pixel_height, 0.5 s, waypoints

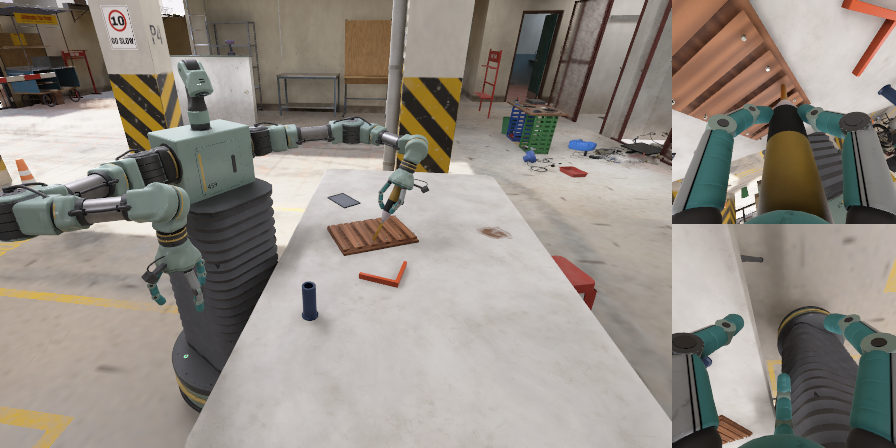R -353 533 653, -1 100 1, -73 -1 68, 96, tips 0 -56 147, 48 28 147, -49 28 147. L 197 555 1178, -38 89 -23, 29 -12 -95, 30, tips 0 25 145, 17 -11 146, -20 -12 146. Base. Camera 702, 0 47 88, 100 0 0

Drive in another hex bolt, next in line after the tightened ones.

R186294169500500499501t500500500i500500500m500500500 L387201175510500476485t500468481i462521468m538523469 B500500500
